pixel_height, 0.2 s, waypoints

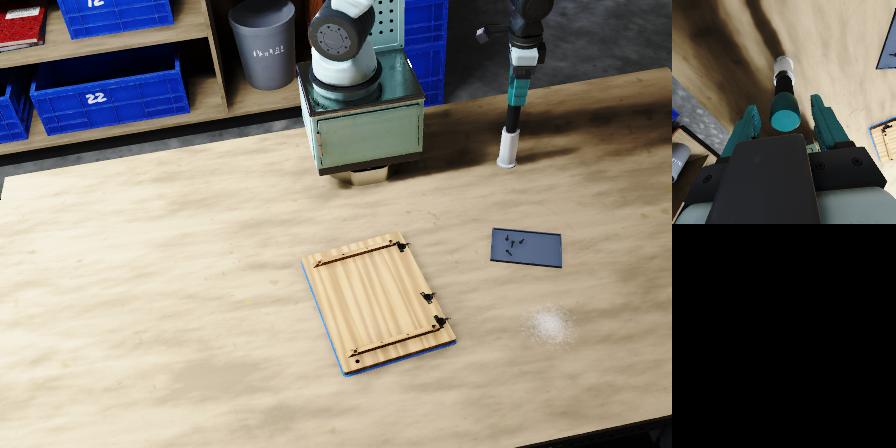R 344 962 1340, -1 100 0, -8 0 -100, 64. Camera 1173, -5 71 70, 100 6 0

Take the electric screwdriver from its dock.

R515099185500500500500
